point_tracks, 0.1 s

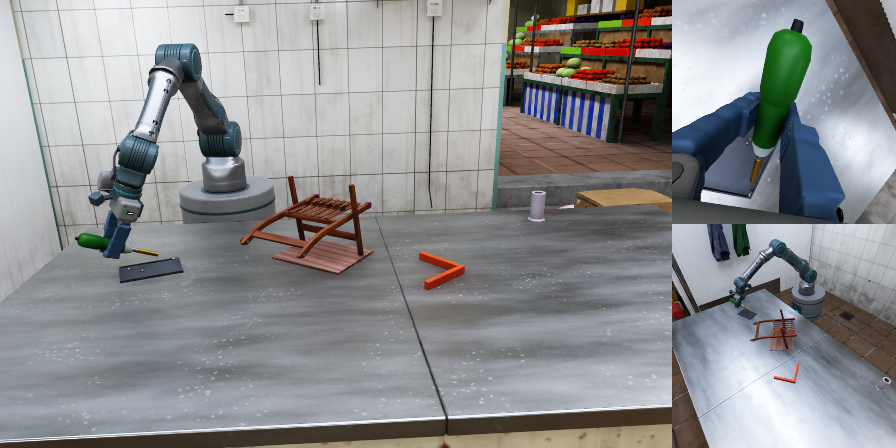R -556 61 1316, -39 89 23, -55 -43 72, 25. Base. Camera 534, -3 -95 -32
0: (121.3, 203.5, 1.288)
1: (109.0, 252.2, 1.299)
2: (104.5, 243.7, 1.332)
base: (0.000, 0.000, 0.000)

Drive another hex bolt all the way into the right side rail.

0: (124.5, 206.2, 1.294)
1: (111.0, 252.3, 1.315)
2: (108.9, 248.5, 1.329)
